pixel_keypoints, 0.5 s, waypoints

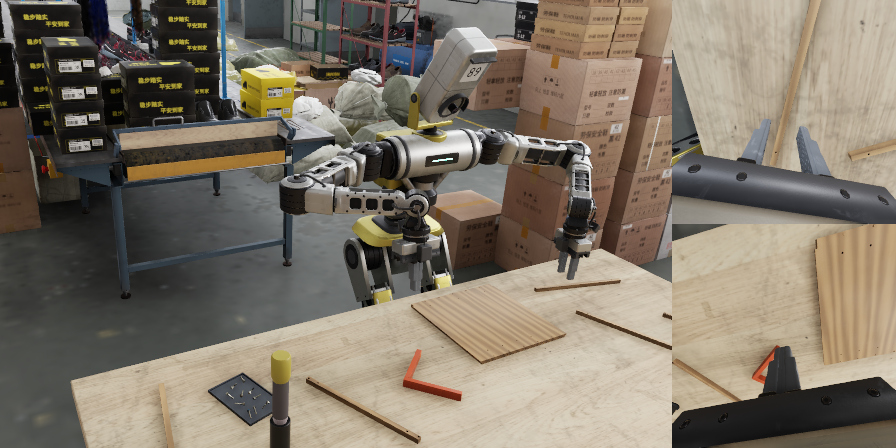R 196 152 1565, 2 96 27, 87 -15 46, 0. L 685 143 1886, -5 92 40, 27 39 -88, 36. Base. Camera 897, 5 -92 -39

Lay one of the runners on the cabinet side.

L734529507731589510722579504
